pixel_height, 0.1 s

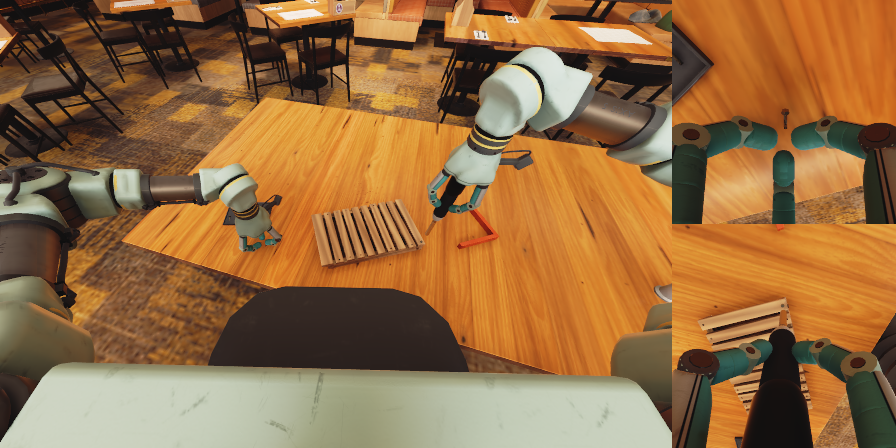R 253 380 336, 0 100 2, -52 1 -85, 22, tips 0 -20 146, 14 8 146, -19 11 146. L -218 578 348, 0 100 0, 99 0 -17, 14, tips 0 15 133, 13 -7 133, -13 -8 133. Base. Camera 599, 0 81 58, 100 0 0

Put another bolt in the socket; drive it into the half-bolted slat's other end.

R447201220500500500485t498522488i481489487m525483482 L264244003500497500501t500500499i500500500m500500500 B500500500
